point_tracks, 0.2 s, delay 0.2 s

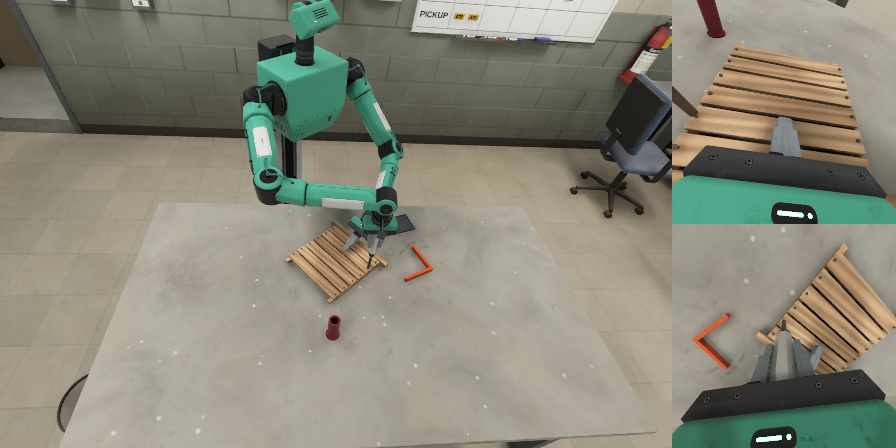R 138 70 1250, -9 69 72, -99 -2 -11, 27. L 43 95 1408, -64 77 -2, -69 -56 46, 0. Base. Camera 1127, 8 -68 -73
0: (379.8, 219.3, 1.164)
1: (380.0, 242.8, 1.253)
2: (367.2, 242.6, 1.248)
10: (364.6, 223.6, 1.410)
11: (343.9, 245.0, 1.413)
12: (347.4, 248.0, 1.403)
base: (0.000, 0.000, 0.000)

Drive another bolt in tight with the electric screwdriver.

0: (379.6, 220.6, 1.168)
1: (378.2, 243.7, 1.256)
2: (369.0, 243.6, 1.252)
10: (364.4, 224.8, 1.415)
11: (343.8, 246.3, 1.420)
12: (347.3, 249.2, 1.411)
